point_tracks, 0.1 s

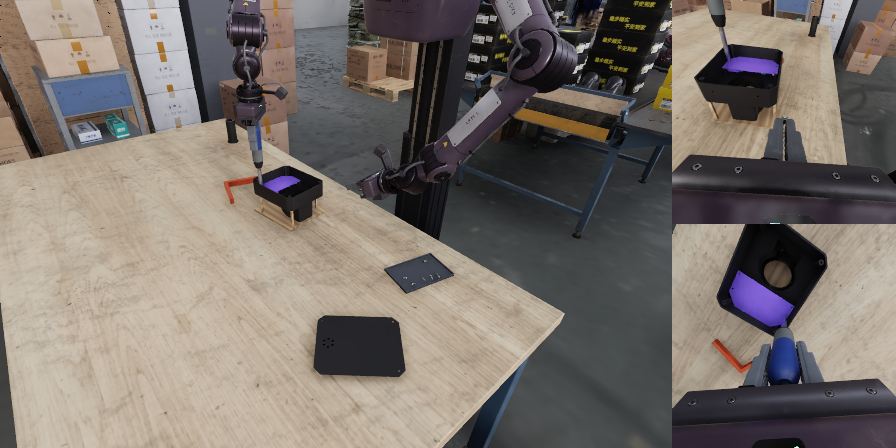R -225 -225 1061, -1 83 56, -10 56 -82, 30. L 45 -111 1090, -69 1 73, 66 -42 63, 2. Base. Camera 1394, 1 -83 -55
0: (249.7, 99.4, 0.994)
1: (257.2, 139.3, 1.082)
2: (252.4, 146.1, 1.040)
10: (383.1, 180.9, 1.003)
11: (353.1, 183.3, 1.097)
12: (348.2, 186.0, 1.083)
base: (0.000, 0.000, 0.000)

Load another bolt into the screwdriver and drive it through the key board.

0: (249.8, 101.0, 0.996)
1: (255.8, 142.6, 1.072)
2: (253.9, 145.4, 1.055)
10: (382.9, 180.9, 1.003)
11: (353.2, 182.9, 1.098)
12: (347.7, 186.0, 1.082)
